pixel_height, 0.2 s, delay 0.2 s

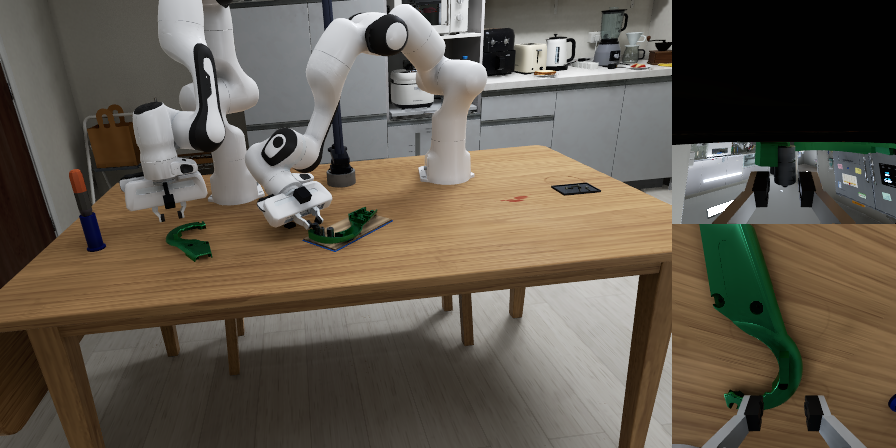R -464 437 1179, 0 100 -1, -92 0 -39, 34. L -94 478 1170, 58 53 -62, 73 -1 68, 24. Camera 519, -3 38 92, 100 7 0

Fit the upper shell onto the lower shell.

R172221062 L312221041
